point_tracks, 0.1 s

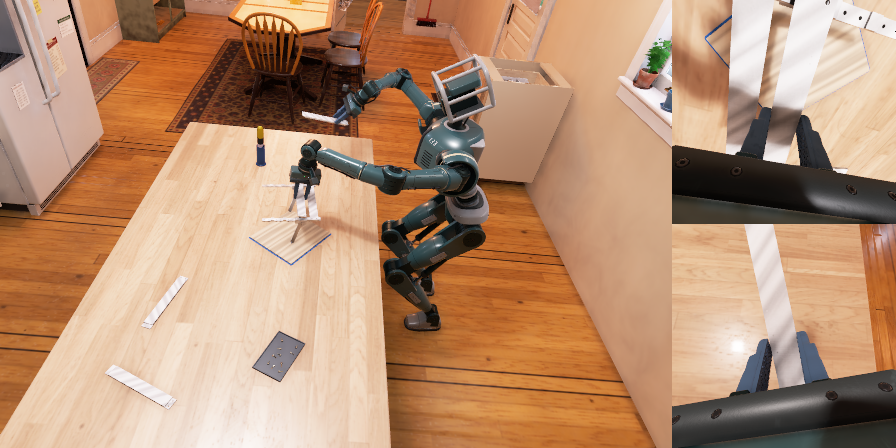R 3 -485 2051, -72 51 46, -17 -78 60, 30. L -135 -109 1700, -23 73 64, -97 -9 -24, 30. Base. Camera 1180, 9 -76 -64
0: (355.1, 101.1, 1.996)
1: (336.7, 121.3, 2.036)
2: (334.8, 114.3, 2.066)
10: (305.6, 169.1, 1.623)
11: (293.1, 193.8, 1.694)
12: (306.0, 195.3, 1.706)
base: (0.000, 0.000, 0.000)

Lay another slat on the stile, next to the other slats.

0: (355.1, 101.1, 1.996)
1: (336.5, 120.5, 2.039)
2: (335.0, 115.0, 2.063)
10: (305.5, 170.6, 1.627)
11: (294.4, 195.3, 1.699)
12: (304.7, 196.4, 1.709)
